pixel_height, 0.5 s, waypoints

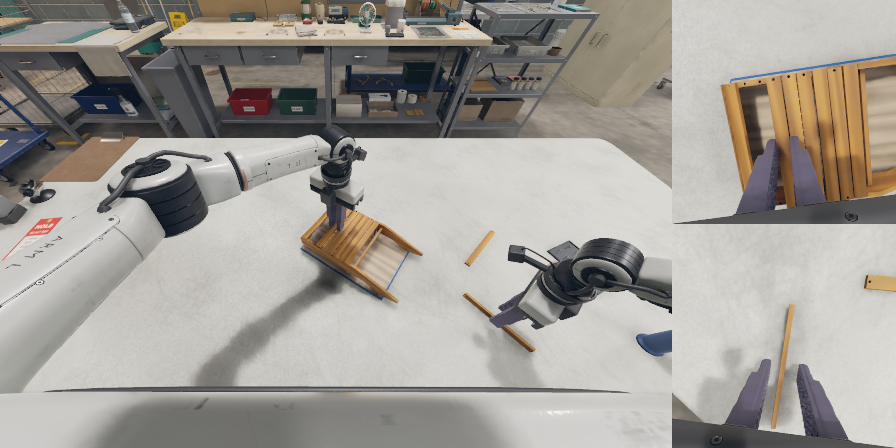R 394 554 157, 0 100 0, 77 0 64, 34. L 1 514 402, 0 100 0, 82 0 -57, 16. Base. Head 0 52. Camera 590, 0 79 62, 100 0 0

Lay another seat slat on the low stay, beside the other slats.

L335223076500500500515 E500501
